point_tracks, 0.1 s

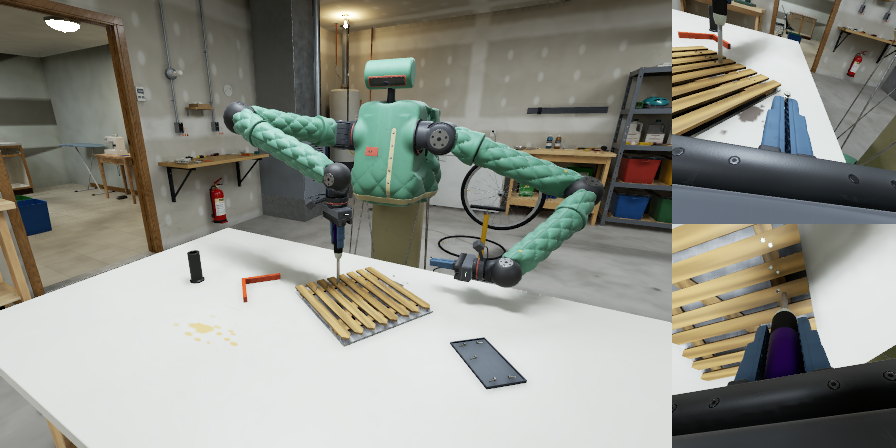R 5 58 1041, 1 95 31, -46 -27 85, 29. L 321 124 1067, -87 -9 49, 49 -27 83, 2. Base. Camera 539, 0 -95 -31
0: (336.1, 204.9, 1.004)
1: (340.1, 243.7, 1.020)
2: (332.9, 238.8, 1.062)
10: (472.4, 266.8, 1.008)
11: (433.9, 259.7, 1.076)
12: (432.2, 262.2, 1.058)
base: (0.000, 0.000, 0.000)

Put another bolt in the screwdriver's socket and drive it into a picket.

0: (335.9, 205.9, 1.005)
1: (339.3, 244.2, 1.025)
2: (333.7, 240.3, 1.059)
10: (472.5, 266.8, 1.008)
11: (434.0, 259.6, 1.077)
12: (432.2, 262.3, 1.057)
